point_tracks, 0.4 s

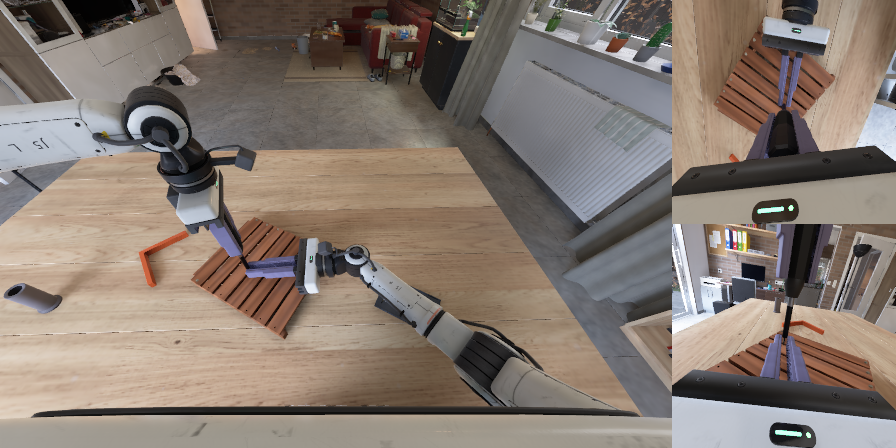R -206 113 556, -99 10 8, -2 -77 64, 10. L -214 40 471, 0 64 76, 31 73 -61, 29. Base. Head 0 50. Camera 581, 0 -64 -77
0: (299.5, 264.4, 0.547)
1: (250.8, 273.9, 0.546)
2: (253.4, 263.0, 0.566)
10: (208.1, 201.0, 0.379)
11: (233.4, 251.5, 0.455)
12: (232.6, 233.3, 0.486)
base: (0.000, 0.000, 0.000)
head: (-0.001, 0.873)

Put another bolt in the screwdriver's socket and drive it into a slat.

0: (316.9, 259.2, 0.527)
1: (266.4, 269.2, 0.526)
2: (268.4, 258.5, 0.545)
10: (205.4, 201.0, 0.377)
11: (230.8, 246.0, 0.463)
12: (230.5, 238.6, 0.475)
